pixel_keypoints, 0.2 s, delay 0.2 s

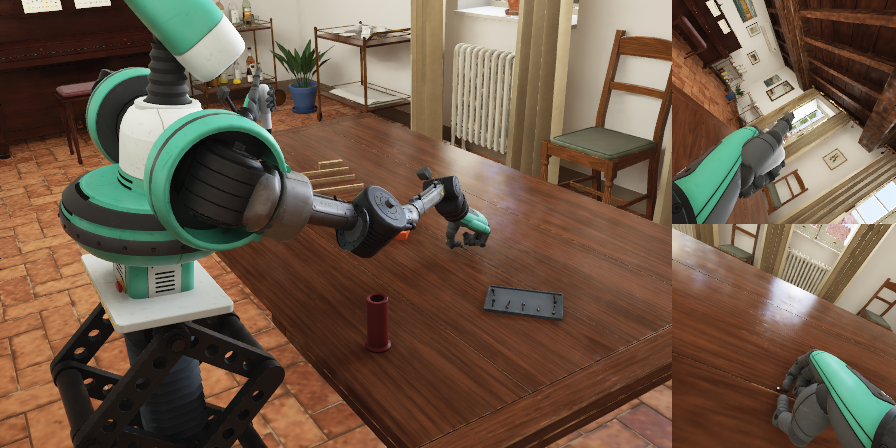R 296 55 1539, -8 80 60, 91 -18 36, 2, tips 17 34 106, 18 59 108, 6 43 74, -10 40 66, -22 39 60. L -154 -384 1853, 89 -41 18, 38 45 -81, 0, tips 68 -94 79, 21 -36 79, 5 -30 68, -11 -28 64, -27 -34 70. Base. Camera 706, -4 -91 -41

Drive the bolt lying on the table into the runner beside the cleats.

R634471500619534499629532501t500500500i500500500m500500500r500500500l500500500 L406324501446301501444298501t496499502i501499494m500498494r499498496l500499497 B500500500
